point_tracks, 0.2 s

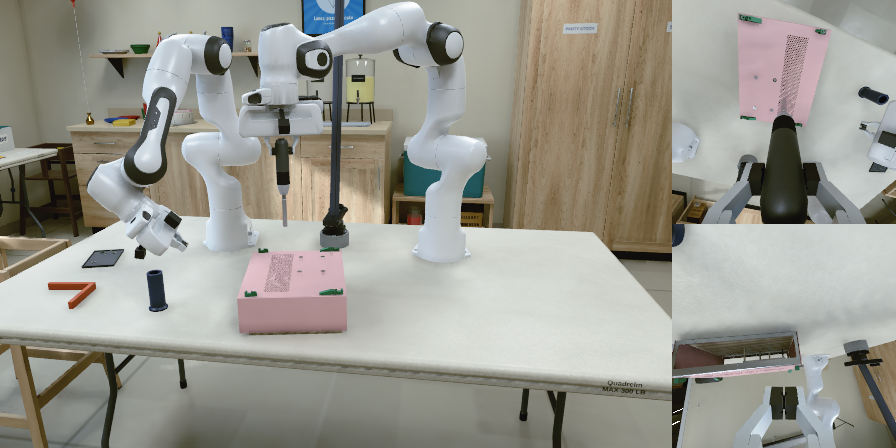R -413 57 1460, 71 63 33, -8 -39 92, 2. L -131 -179 1315, 2 96 29, -98 7 -16, 32. Camera 617, -1 -96 -29
0: (144.3, 215.8, 1.421)
1: (180.3, 245.9, 1.450)
2: (181.8, 242.4, 1.470)
10: (278.6, 97.8, 1.280)
11: (270.1, 149.2, 1.310)
12: (291.7, 148.3, 1.319)

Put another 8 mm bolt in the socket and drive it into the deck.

0: (157.5, 217.2, 1.401)
1: (196.6, 244.2, 1.429)
2: (197.6, 241.1, 1.448)
10: (278.7, 97.4, 1.280)
11: (276.7, 148.5, 1.313)
12: (285.2, 148.1, 1.316)
